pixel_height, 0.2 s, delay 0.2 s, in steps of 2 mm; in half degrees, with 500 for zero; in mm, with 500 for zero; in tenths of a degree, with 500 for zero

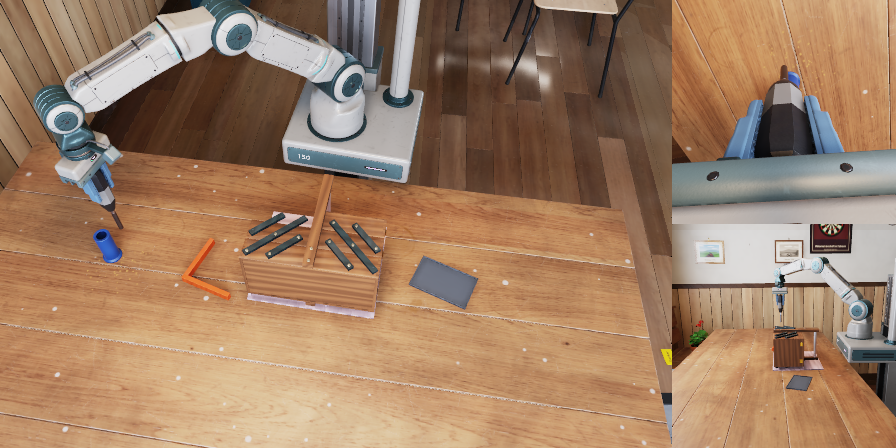R -496 890 764, 0 100 1, -35 1 -94, 34. Base. Camera 1937, 0 80 60, 100 0 0

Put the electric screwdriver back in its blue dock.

R079191509499481501490 B500500500
